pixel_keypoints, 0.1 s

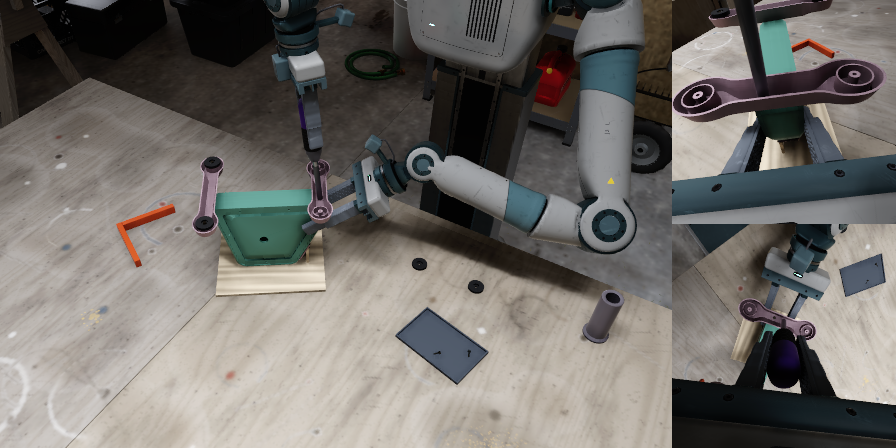R -42 -158 1092, 10 75 65, 29 61 -74, 33. L -53 -12 1236, -86 41 32, -7 -70 71, 47. Base. Camera 976, 0 -72 -70

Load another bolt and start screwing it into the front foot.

R466280488472359489479379496 L524452500472476497473505503 B500500500
